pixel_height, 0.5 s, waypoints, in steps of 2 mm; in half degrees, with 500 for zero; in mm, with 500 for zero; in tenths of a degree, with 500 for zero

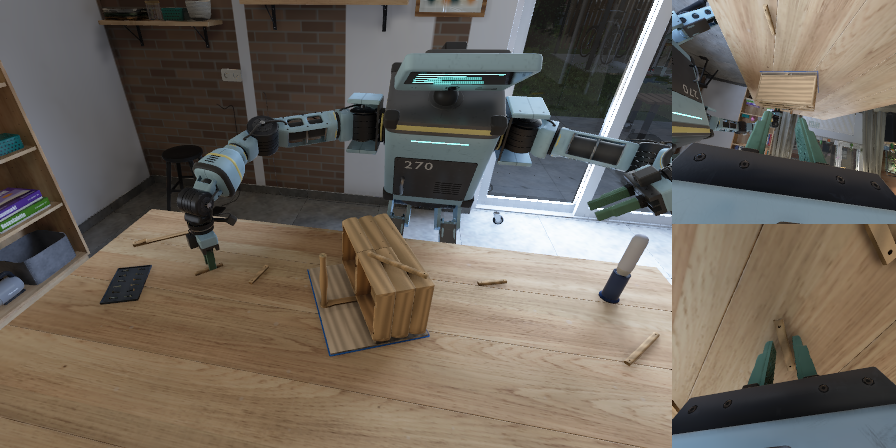R -377 685 848, 0 100 0, 56 0 -83, 24. L 564 399 673, -79 59 17, -20 0 -98, 34. Base. Camera 1468, 0 54 84, 100 0 0

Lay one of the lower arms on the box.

R210265386500500500500 L598208535500500500500
